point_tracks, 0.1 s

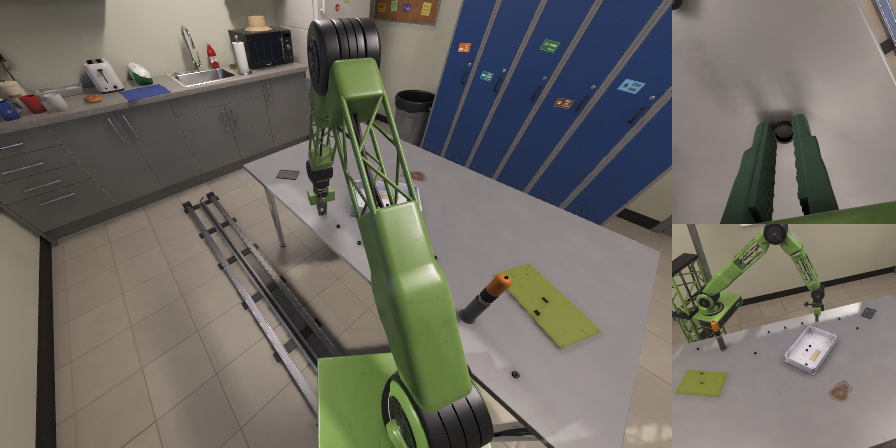R -63 -46 1076, 1 69 72, -94 24 -22, 15. Base. Head -4 46. Camera 745, 0 -69 -72
0: (320.1, 193.0, 0.989)
1: (325.1, 212.3, 1.080)
2: (317.9, 214.1, 1.072)
base: (0.000, 0.000, 0.000)
head: (-0.069, 0.803)

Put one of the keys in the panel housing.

0: (320.7, 191.5, 0.986)
1: (324.7, 211.2, 1.076)
2: (319.0, 212.6, 1.069)
